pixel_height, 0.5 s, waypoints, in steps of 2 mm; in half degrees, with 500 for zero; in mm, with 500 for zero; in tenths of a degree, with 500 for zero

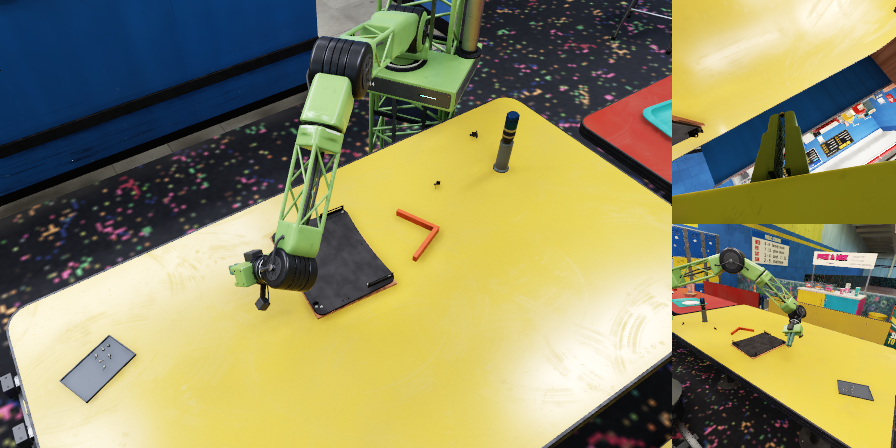R -288 1116 886, -67 57 48, -71 -31 -63, 5. Base. Camera 1971, -2 73 68, 100 3 0

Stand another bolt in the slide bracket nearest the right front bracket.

R250251432448543511495
